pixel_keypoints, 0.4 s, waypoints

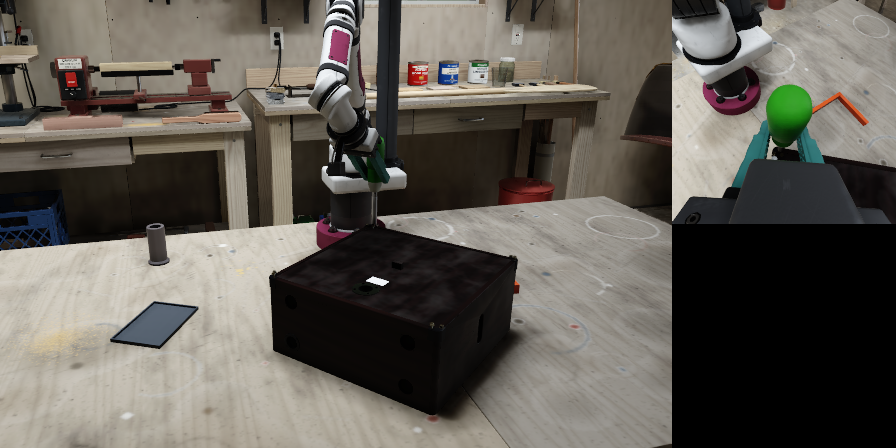R 76 -94 1171, 35 46 82, 86 17 -47, 29. Camera 553, 0 -94 -34

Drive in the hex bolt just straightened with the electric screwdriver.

R518376501534427495543429507
